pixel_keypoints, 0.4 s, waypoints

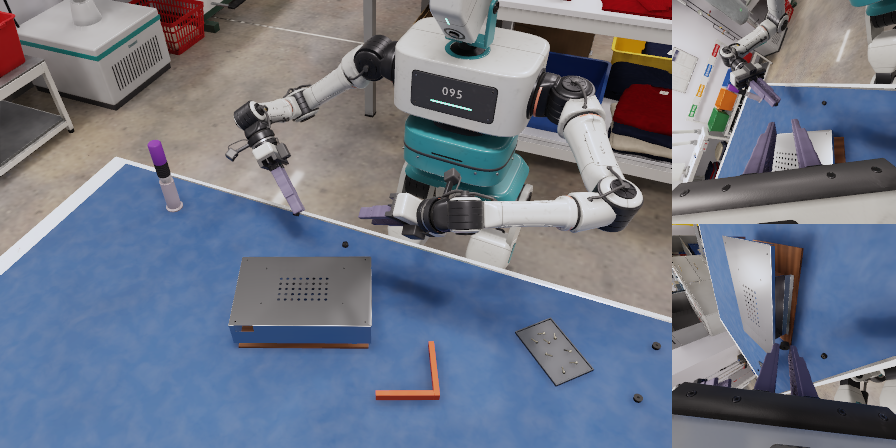R -94 -39 1423, 47 88 -6, 14 -1 99, 17. L 76 -17 1242, -60 0 80, 75 33 57, 27. Base. Camera 1111, -5 -71 -70

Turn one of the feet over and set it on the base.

R463405455491465453488471448 L573486500 B500500500
